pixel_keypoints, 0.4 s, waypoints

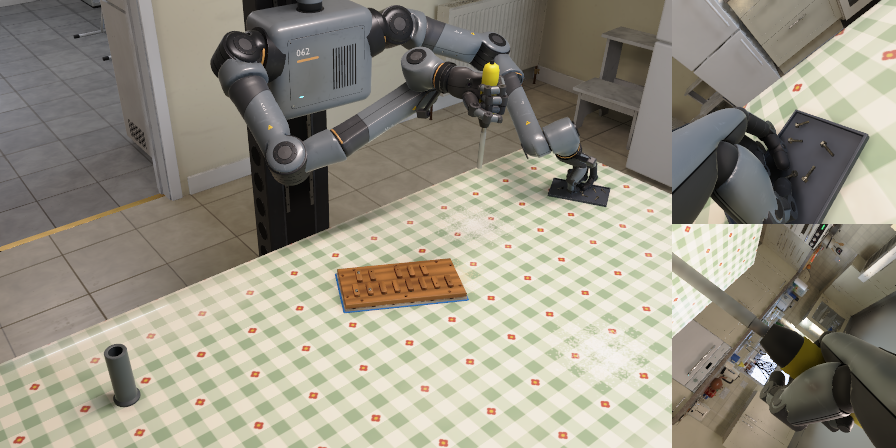R 315 -219 1363, 17 57 -80, 98 -9 15, 0, tips 38 58 105, 24 36 71, 6 36 70, -12 32 64. L 643 -86 1846, 1 84 55, -76 37 -54, 0, tips 17 -35 107, 25 -59 109, 6 -44 75, -13 -40 67. Base. Camera 950, -2 -84 -55

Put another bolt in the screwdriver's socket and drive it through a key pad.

R638293500654332500664331500t499504498i500508486m501510487r500512490 L748392501736454500743449502t501500500i500499501m500500500r500500500 B500500500
